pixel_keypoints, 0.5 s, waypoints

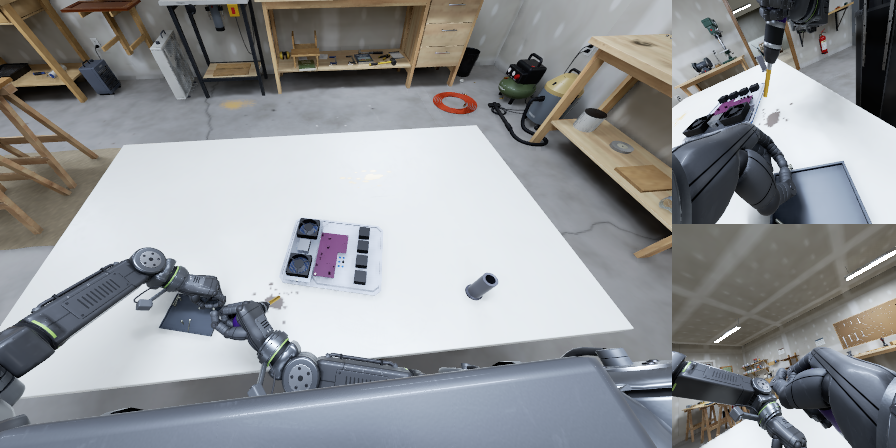R -239 186 473, -97 4 24, -4 -100 2, 0, tips 30 55 85, 17 32 57, 5 30 59, -7 24 57, -18 23 57. L -333 229 659, 7 80 59, -98 17 -12, 0, tips 15 -34 89, 16 -45 91, 5 -37 55, -8 -35 49, -18 -34 45. Base. Head -6 54. Camera 1454, 0 -59 -81

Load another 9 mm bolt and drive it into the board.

R427689486378712498373700487t499502499i500506489m500508483r499511486l499511482 L399569552408617534418612539t500498499i500502499m500500500r500500500l500501500 B500500500 E500500
